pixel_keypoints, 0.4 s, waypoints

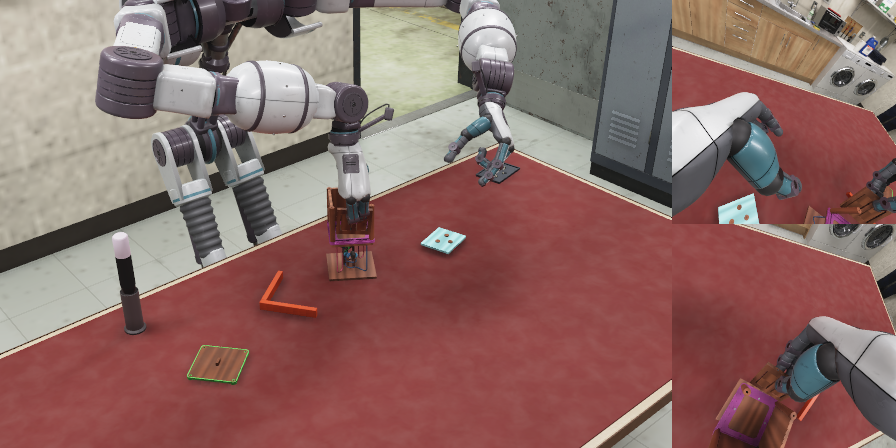R 42 -27 1940, -1 61 79, 7 79 -61, 0, tips 21 45 153, 33 67 154, 11 65 154. L 301 -129 2007, -66 75 -9, -68 -55 48, 53, tips 21 -8 153, 22 -108 155, 8 -54 93. Base. Camera 1180, -2 -86 -51

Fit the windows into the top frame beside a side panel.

R520432504517481503518488505t503525490i498491497m496485492 L664356500617401501644428499t500501500i500500500m500500500 B500500500
